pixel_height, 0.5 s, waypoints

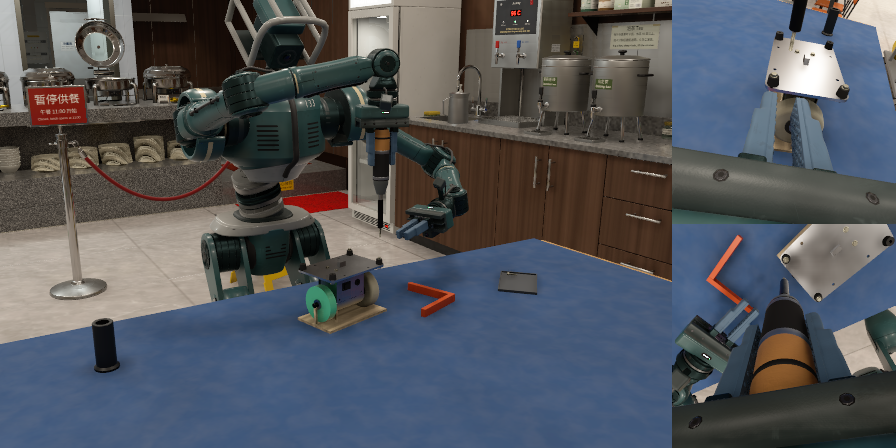R 100 233 1429, 0 100 0, -97 0 -25, 37. L 163 421 1489, -70 22 -68, -69 6 72, 14. Base. Camera 590, 0 26 97, 100 1 0

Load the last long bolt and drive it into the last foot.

R342171348500500500495 L450237139517518437502 B500500500
